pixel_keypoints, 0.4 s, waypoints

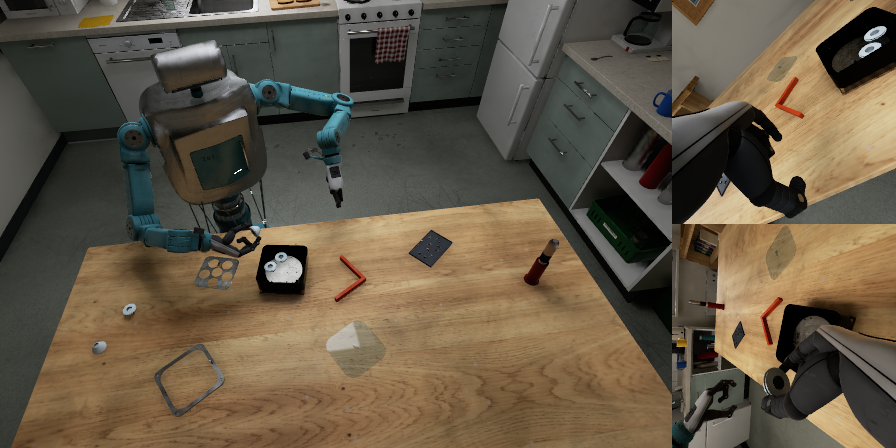R -267 29 1249, 72 -55 41, 49 83 25, 24, tips 15 19 124, 15 72 125, 7 44 68. L -4 -89 1427, 3 66 75, -29 -71 64, 38, tips 15 -11 114, 15 -83 115, 6 -44 74. Base. Camera 1902, -3 -67 -75

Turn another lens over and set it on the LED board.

R390548476415509499420520494t501505499i501496499m500500500 L497426500t499500500i500500500m500500500 B500500500
